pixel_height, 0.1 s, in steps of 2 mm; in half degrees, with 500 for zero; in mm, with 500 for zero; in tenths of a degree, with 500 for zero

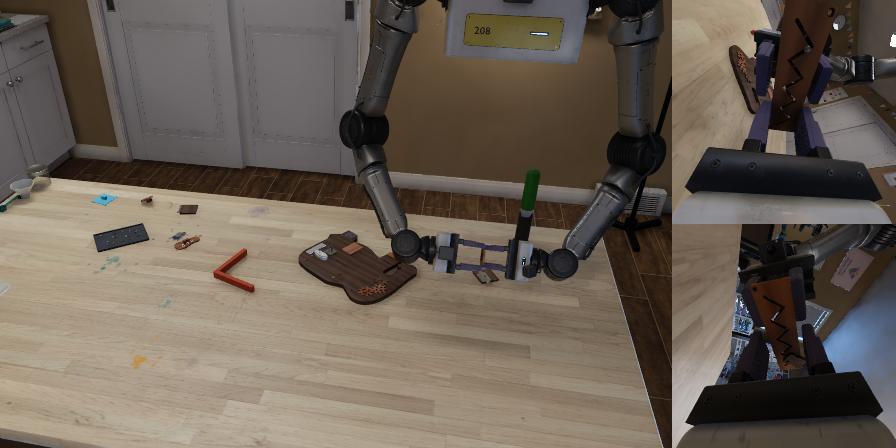R 337 856 1204, 97 1 -22, 13 -85 50, 43. L 365 878 1236, -97 1 22, 11 -85 51, 31. Base. Camera 1780, 0 53 85, 100 0 0

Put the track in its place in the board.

R477255462500500500461 L485255451500500500469 B500500500
